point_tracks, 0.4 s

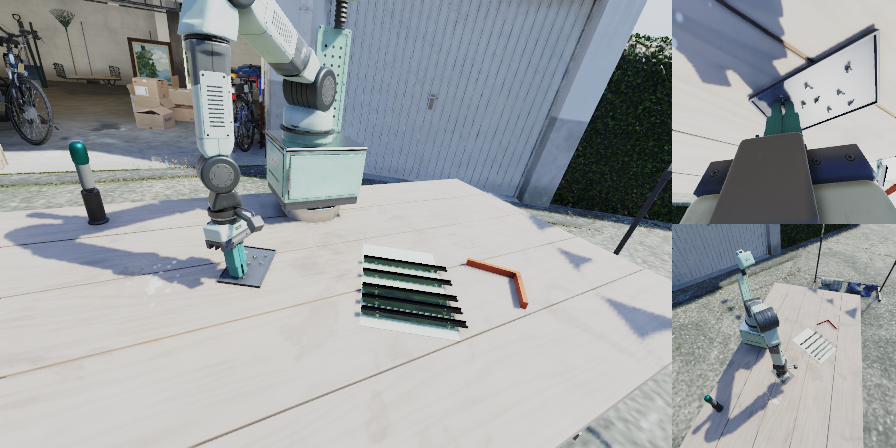R -220 101 680, 4 91 42, 40 -40 83, 5. Camera 451, 11 -88 -47
0: (226.8, 219.2, 0.629)
1: (233.0, 270.9, 0.669)
2: (240.4, 265.1, 0.690)

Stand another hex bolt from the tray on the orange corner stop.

0: (226.5, 216.1, 0.625)
1: (233.2, 268.4, 0.665)
2: (240.9, 262.3, 0.686)
